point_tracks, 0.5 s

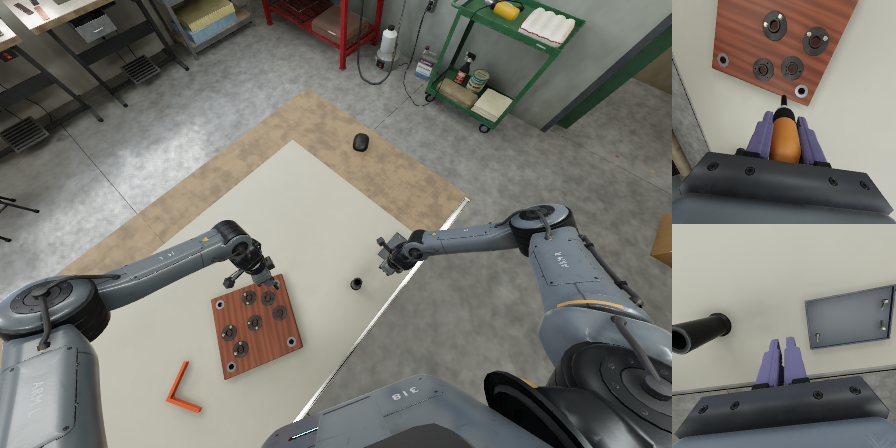R 203 173 937, -11 31 95, 67 -68 30, 9. L -240 192 791, 5 53 85, -49 -73 48, 31. Base. Camera 1023, 0 -36 -93
0: (393.8, 260.1, 0.824)
1: (381.4, 266.9, 0.933)
2: (385.6, 261.8, 0.941)
10: (255.2, 264.7, 0.689)
11: (264.6, 271.3, 0.803)
12: (269.7, 283.5, 0.778)
base: (0.000, 0.000, 0.000)

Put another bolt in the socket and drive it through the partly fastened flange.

0: (397.4, 250.7, 0.882)
1: (392.3, 263.3, 0.982)
2: (396.5, 258.5, 0.990)
10: (240.4, 265.4, 0.724)
11: (252.8, 276.5, 0.828)
12: (254.5, 281.1, 0.817)
